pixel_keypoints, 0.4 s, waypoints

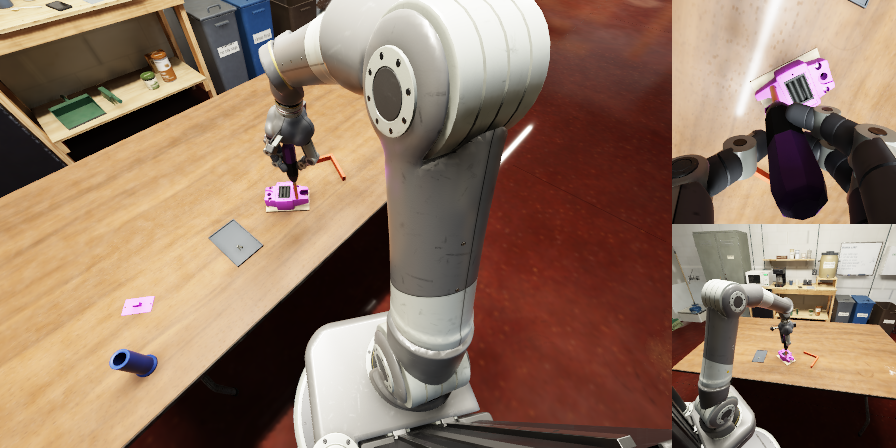R -119 -175 756, -10 44 89, -90 -43 11, 22, tips 0 -23 173, 30 10 175, 0 22 179, -30 99 175. Base. Camera 723, 0 -57 -82

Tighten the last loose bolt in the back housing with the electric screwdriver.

R454355501460408502452401500t500522490i500489495m500477491r500500500
